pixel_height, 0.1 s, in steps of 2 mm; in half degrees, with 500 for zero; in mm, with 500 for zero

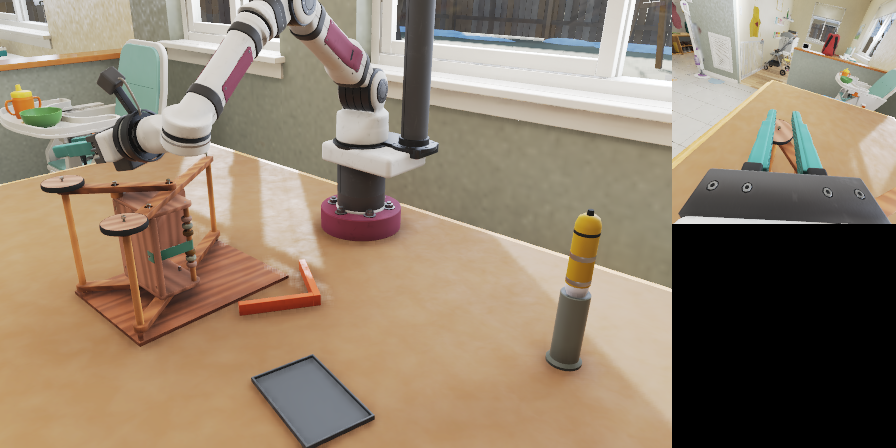R -395 239 839, -84 23 48, 47 -10 87, 22. Camera 1261, 0 40 92, 100 0 0

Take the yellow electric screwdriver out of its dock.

R088142517494501486500
